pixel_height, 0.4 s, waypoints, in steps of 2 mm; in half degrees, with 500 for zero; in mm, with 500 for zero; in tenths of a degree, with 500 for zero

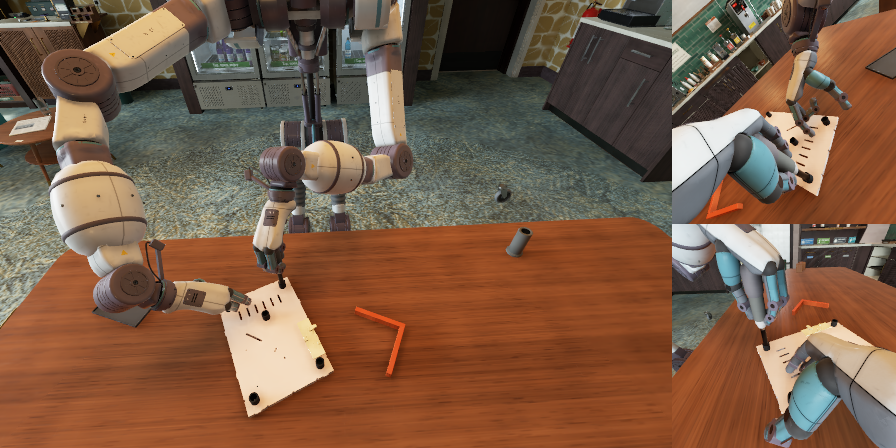R -299 679 452, 1 85 52, 97 12 -22, 60, tips 21 3 153, 22 113 155, 9 54 93. L -161 605 511, 7 100 4, 22 -5 97, 17, tips 25 -37 152, 34 -80 154, 8 -70 151. Base. Camera 1487, -1 68 73, 100 2 0

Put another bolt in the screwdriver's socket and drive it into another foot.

R226296404500500500501t500500500i500501500m500500499 L278262437500500500485t500468487i497518495m500509495 B500500500
